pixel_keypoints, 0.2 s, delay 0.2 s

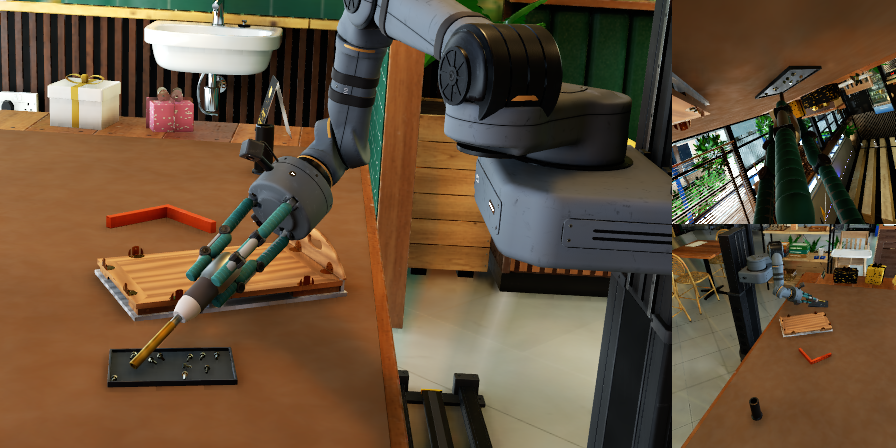R -153 71 1320, -55 63 -56, 83 48 -28, 37. Base. Camera 528, 6 -96 -28

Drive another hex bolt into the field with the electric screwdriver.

R414489505351568498377592505 B500500500
